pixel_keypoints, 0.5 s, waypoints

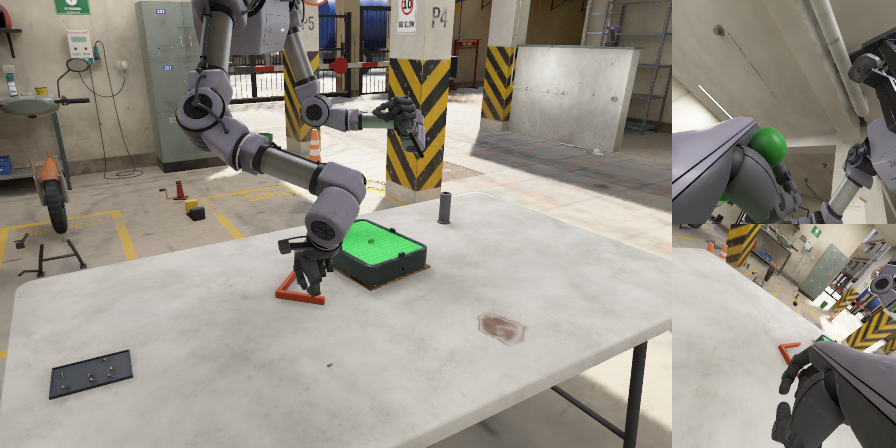R -53 134 967, 1 93 37, -32 -35 88, 2, tips 15 34 108, 22 58 110, 5 44 75, -11 40 66, -27 38 59. L 123 -322 1334, -82 4 -57, -47 53 71, 0, tips 15 -23 124, 19 -30 116, 5 -44 77, -11 -39 75, -27 -37 73. Base. Camera 641, -1 -93 -37

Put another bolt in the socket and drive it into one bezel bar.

R471516502474604499470594504t500500500i499500500m500500500r500500500l500500500 L575329500542327501546319501t503484497i499517485m500500497r500499491l500499486 B520470547
